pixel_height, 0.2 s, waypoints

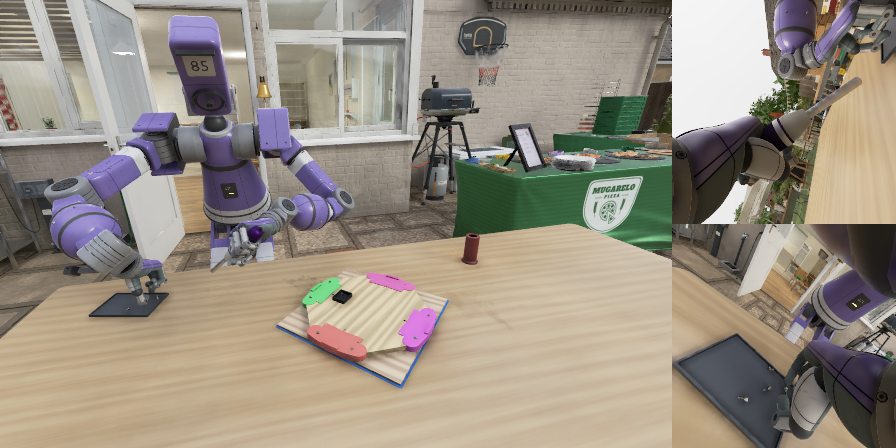R -494 449 673, 4 100 7, -12 -6 99, 8, tips 17 31 106, 18 64 108, 6 44 74, -10 40 66. L -215 328 609, 15 52 -84, 67 57 47, 0, tips 35 -64 102, 20 -36 69, 6 -35 69, -9 -32 63. Base. Camera 464, -1 36 93, 100 3 0

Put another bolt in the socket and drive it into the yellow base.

R150297015500500500499t500500501i500499500m500500500r500500500 L243264136501501501500t499498499i502492488m500489490r499489490 B500500500
